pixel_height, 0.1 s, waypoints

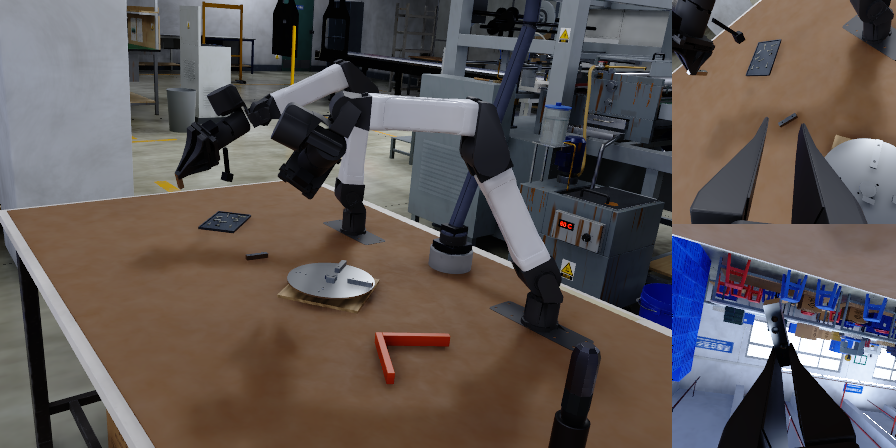R -343 362 1408, -68 43 -59, 73 39 -56, 10. L -34 263 1200, -30 51 81, 84 54 -3, 27. Camera 531, 2 31 95, 100 -6 0

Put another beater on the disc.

R189168195488484511491 L309159268500500501498
